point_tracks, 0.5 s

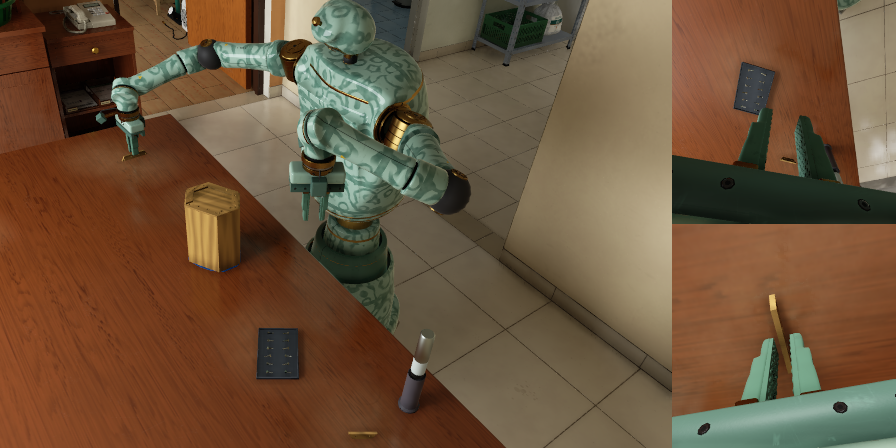R -669 -246 1993, -9 78 62, -65 -52 56, 14. L -48 -22 1298, -9 78 62, 99 -1 16, 24. Base. Camera 1133, 9 -78 -62
0: (128.0, 116.4, 1.919)
1: (134.9, 150.9, 1.984)
2: (130.2, 146.4, 2.003)
10: (316.9, 166.0, 1.223)
11: (322.9, 212.7, 1.301)
12: (302.6, 212.8, 1.294)
base: (0.000, 0.000, 0.000)

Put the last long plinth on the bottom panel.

0: (129.3, 119.2, 1.919)
1: (136.1, 153.6, 1.984)
2: (131.4, 149.0, 2.003)
10: (316.8, 166.0, 1.223)
11: (322.9, 212.7, 1.301)
12: (302.6, 212.8, 1.294)
